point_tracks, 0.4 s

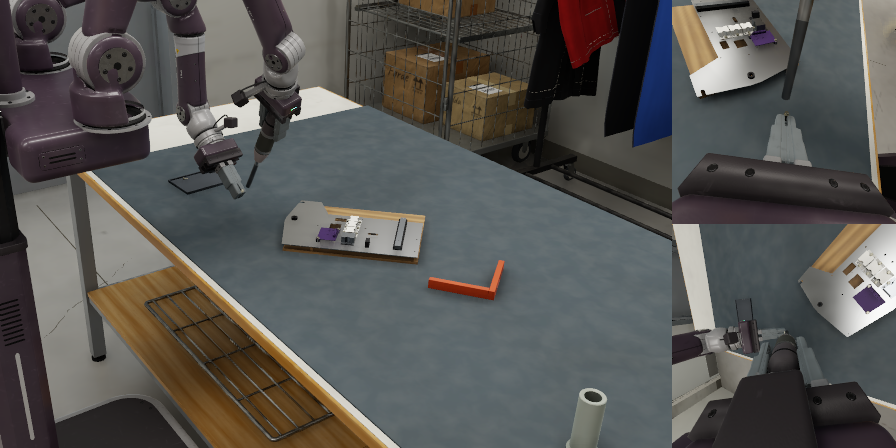R -133 -203 1712, -16 53 83, 66 68 -31, 36. L -224 -74 1860, 49 85 -18, -73 28 -62, 2. Base. Camera 845, 2 -89 -45
0: (277.5, 88.0, 1.612)
1: (263.4, 117.8, 1.720)
2: (280.4, 135.0, 1.703)
10: (212.5, 146.6, 1.882)
11: (232.9, 191.8, 1.853)
12: (240.5, 189.3, 1.866)
base: (0.000, 0.000, 0.000)

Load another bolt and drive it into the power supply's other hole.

0: (277.5, 87.7, 1.611)
1: (264.9, 118.9, 1.718)
2: (278.8, 133.1, 1.704)
10: (212.9, 148.2, 1.880)
11: (233.8, 193.2, 1.852)
12: (240.9, 190.9, 1.864)
